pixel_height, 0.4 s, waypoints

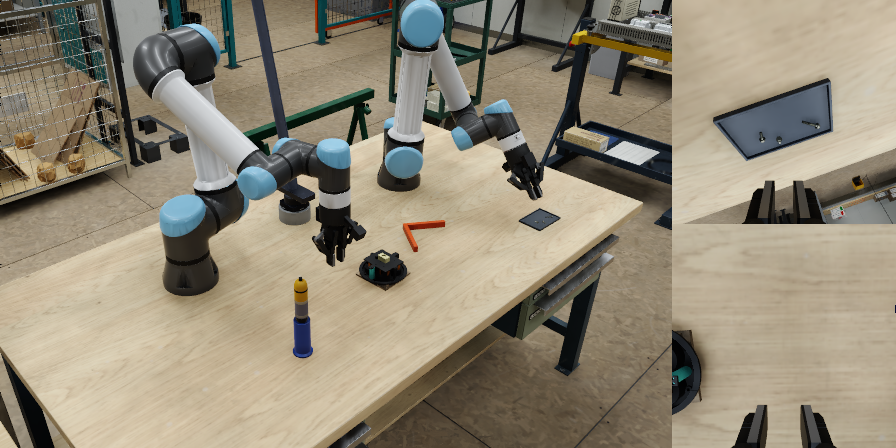R 0 916 1358, 1 100 -2, -74 0 -67, 24. L 612 971 1788, 43 80 -43, 87 -22 45, 13. Camera 1067, 0 52 85, 100 0 0

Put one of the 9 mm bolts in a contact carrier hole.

R335254151500500500500 L534198072471468510500
